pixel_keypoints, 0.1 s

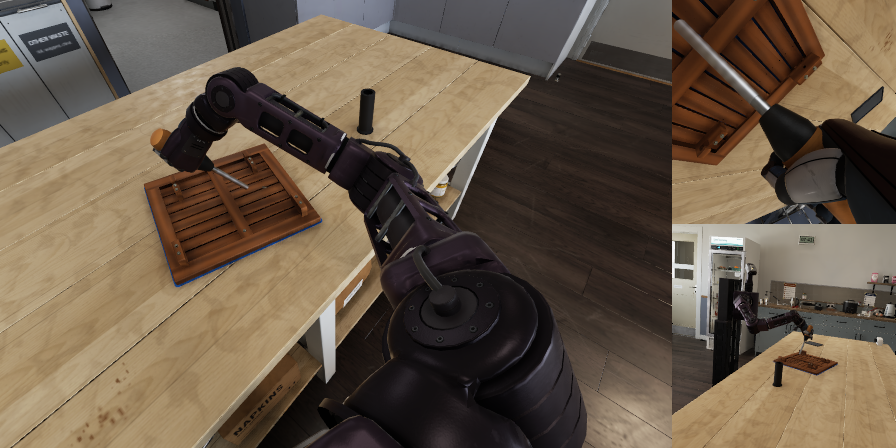R -300 -135 598, -75 -22 62, -26 96 2, 0, tips 30 51 88, 16 28 66, 4 25 65, -7 21 62, -18 23 63. Base. Head -51 50. Camera 1301, 0 -64 -77

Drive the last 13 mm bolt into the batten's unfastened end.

R362409522339383527338398532t498510495i500507476m500514482r498513481l498512473 B500500500
